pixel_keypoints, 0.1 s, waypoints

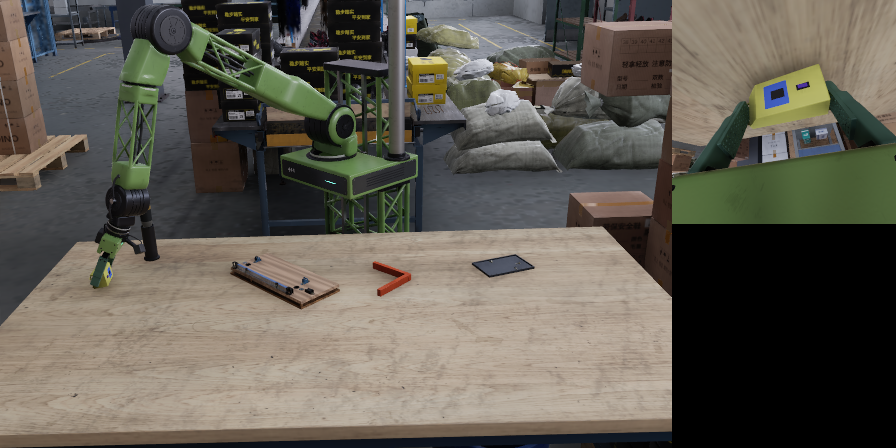R -663 140 1929, -41 84 34, 0 38 -93, 96. Base. Camera 845, -3 -93 -37

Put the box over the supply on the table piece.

R274515499273559498261584503 B500500500
